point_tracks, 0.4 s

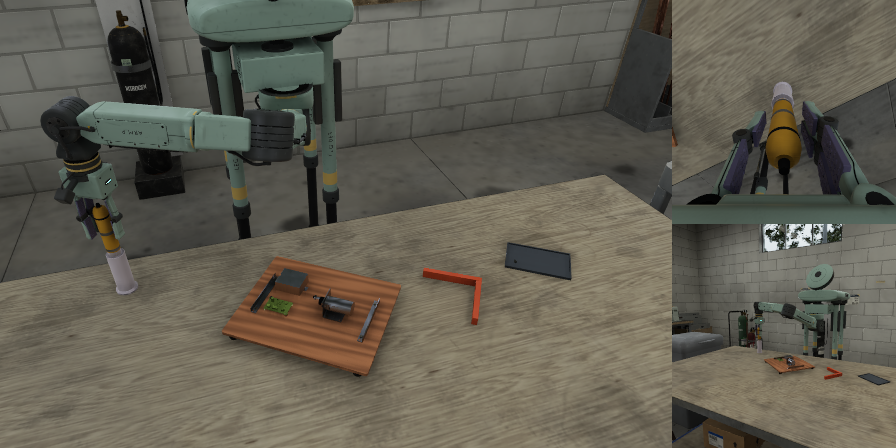R -485 9 1045, 0 81 59, -97 -13 19, 46. Base. Camera 779, -1 -81 -58
0: (88.1, 178.4, 0.974)
1: (118.9, 229.5, 1.038)
2: (91.2, 225.4, 1.051)
base: (0.000, 0.000, 0.000)

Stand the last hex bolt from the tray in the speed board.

0: (88.3, 176.8, 0.973)
1: (121.1, 228.4, 1.036)
2: (89.2, 223.5, 1.050)
